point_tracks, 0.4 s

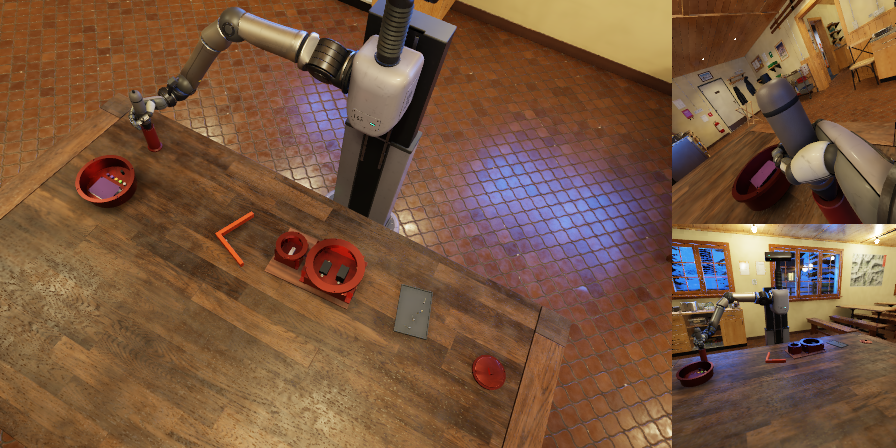R -607 -306 1308, -15 93 -33, -99 -16 0, 0, tips 13 42 100, 17 47 104, 4 45 103, -10 44 102. Base. Camera 1168, 10 -51 -85
0: (148.6, 90.7, 1.348)
1: (140.3, 123.6, 1.308)
2: (133.8, 122.6, 1.308)
3: (0.013, 0.042, 0.100)
4: (0.017, 0.047, 0.104)
5: (0.004, 0.045, 0.103)
6: (-0.010, 0.044, 0.102)
base: (0.000, 0.000, 0.000)

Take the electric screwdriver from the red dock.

0: (142.6, 74.0, 1.293)
1: (133.8, 108.0, 1.254)
2: (127.1, 106.9, 1.254)
3: (0.015, 0.047, 0.098)
4: (0.017, 0.039, 0.101)
